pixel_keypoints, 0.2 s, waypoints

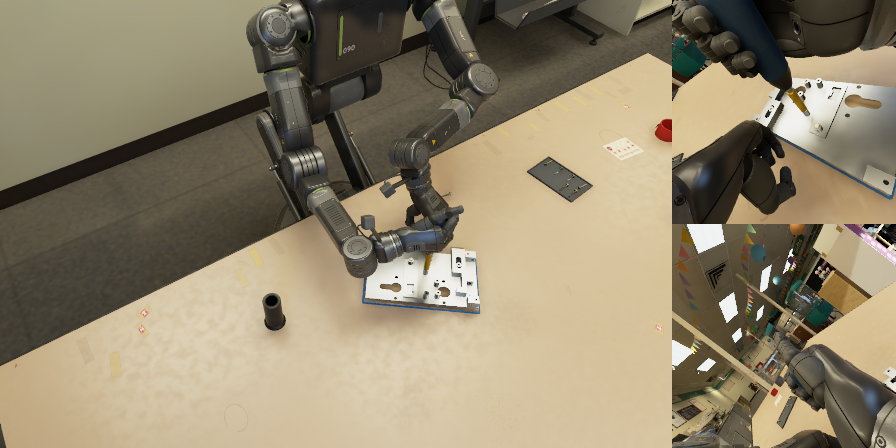R 241 -41 1145, 56 -71 43, 81 36 -47, 0, tips 67 94 79, 22 43 80, 5 36 75, -11 32 71, -28 41 75. L 204 26 1303, -15 58 80, -77 -58 28, 5, tips 17 -32 107, 18 -62 108, 6 -44 74, -10 -41 66, -21 -39 59. Base. Camera 1057, 0 -64 -77

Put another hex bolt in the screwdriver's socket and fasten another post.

R583529496606466496615470496t497502501i501499495m500501493r500501495l500500498 L596470500576509501587520499t500500500i501500501m500500500r500501499l500500500 B500500500
